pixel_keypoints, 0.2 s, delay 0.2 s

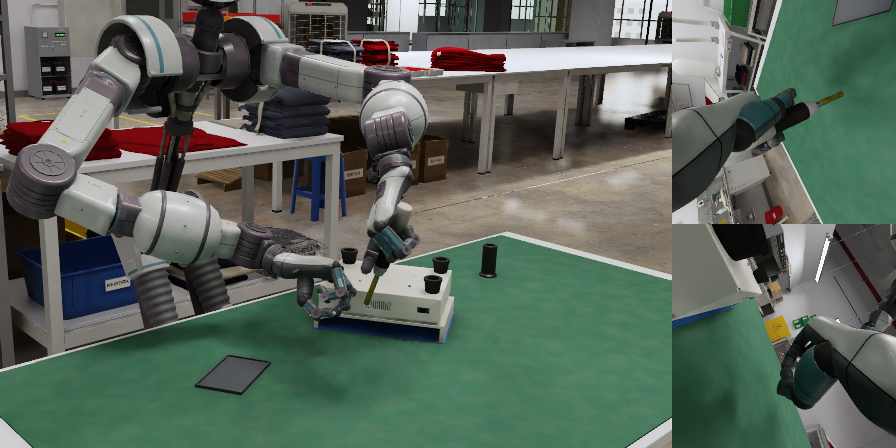R -2 189 1695, 34 83 -44, 89 -43 -14, 0, tips 24 50 133, 28 66 135, 9 54 85. L 154 67 1521, 61 79 -3, 61 -44 66, 0, tips 85 -118 98, 31 -49 98, 7 -50 89. Base. Camera 715, 3 -97 -26

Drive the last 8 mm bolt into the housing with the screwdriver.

R472563508495631500506621504t500501500i500498499m500500500 L543475499585548500579557500t498500501i501499493m501499493 B500500500
